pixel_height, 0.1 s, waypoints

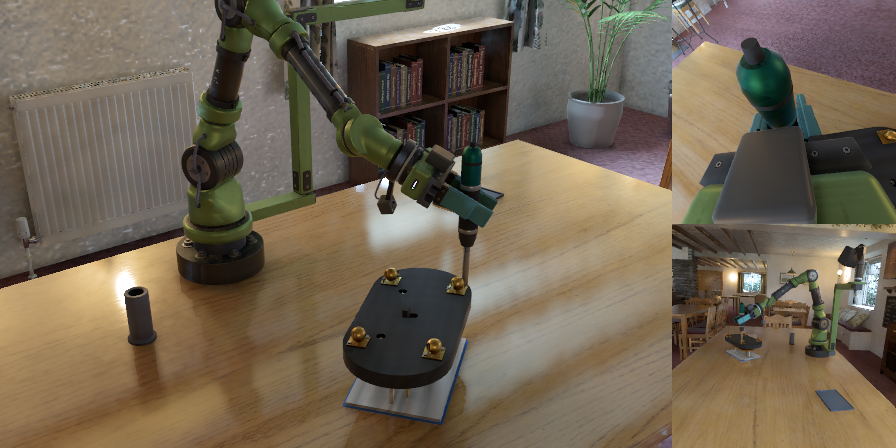R 213 479 1089, 84 45 -29, -33 0 -94, 35. Camera 718, -1 42 91, 100 2 0

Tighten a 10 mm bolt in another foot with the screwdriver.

R483211236499500499465
